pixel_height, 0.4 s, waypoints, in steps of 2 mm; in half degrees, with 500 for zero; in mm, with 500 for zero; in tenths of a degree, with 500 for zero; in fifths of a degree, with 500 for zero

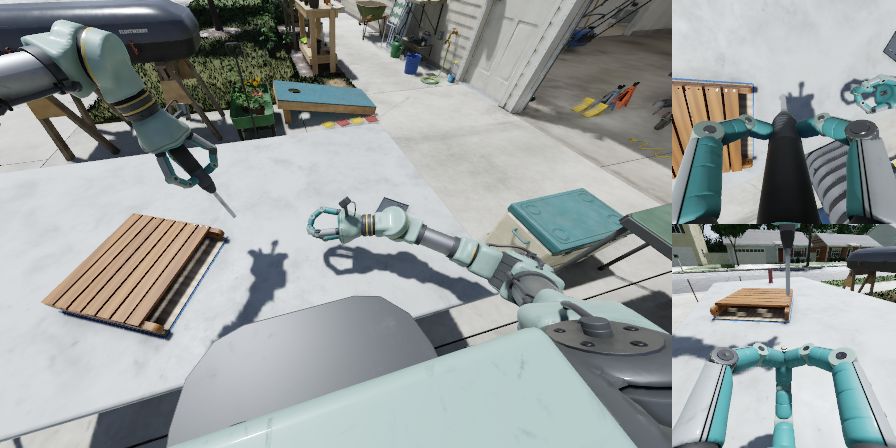R -78 489 388, -98 15 8, 15 50 85, 0, tips 0 -8 133, 6 4 133, -6 3 132. L -317 337 419, 23 97 0, 88 -21 42, 28, tips 0 22 133, 17 -11 133, -20 -11 132. Base. Head -15 50. Camera 1355, 0 77 63, 100 0 0

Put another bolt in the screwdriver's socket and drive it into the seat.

R306226434501500502500t500504497i495497496m504498497 L236174518499498477485t500482488i479513483m520513485 B500500500 E501500
